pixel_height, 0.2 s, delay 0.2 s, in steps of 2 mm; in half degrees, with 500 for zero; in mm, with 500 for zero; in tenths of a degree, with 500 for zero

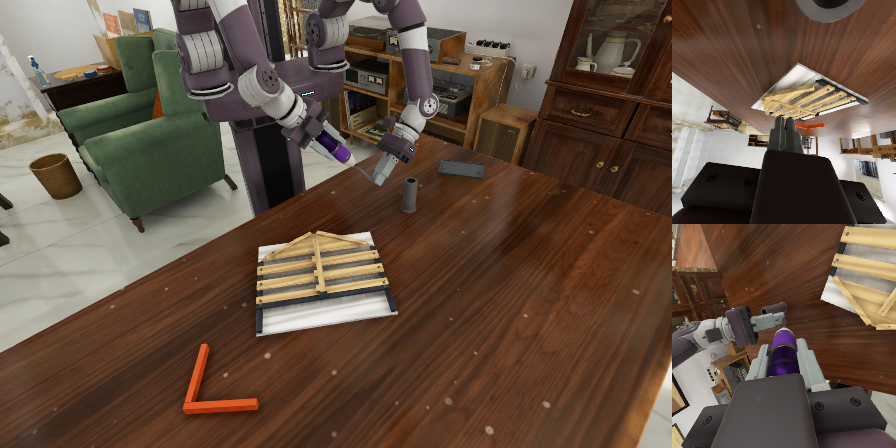R -26 386 765, 60 76 26, -62 64 -45, 35. L 83 513 820, -56 71 -44, 55 -9 -83, 2. Base. Camera 1423, -3 63 78, 100 5 0

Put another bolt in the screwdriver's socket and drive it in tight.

R334148517501500499465 L376178455500500501498 B500500500
